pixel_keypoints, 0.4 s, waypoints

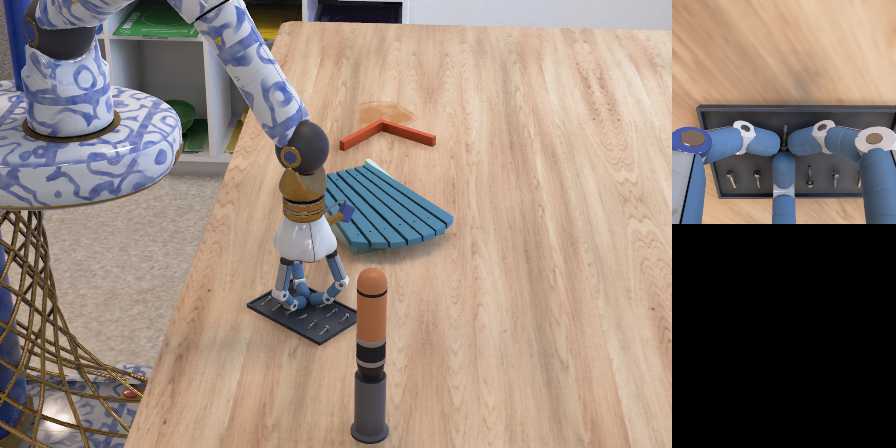R -44 116 1654, 1 88 47, 32 45 -84, 9, tips 0 -12 132, 11 6 132, -11 6 133. Base. Camera 903, 0 -88 -48

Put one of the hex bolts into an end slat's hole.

R468512501467609502474626499t500500500i500500501m500500500 B500500500
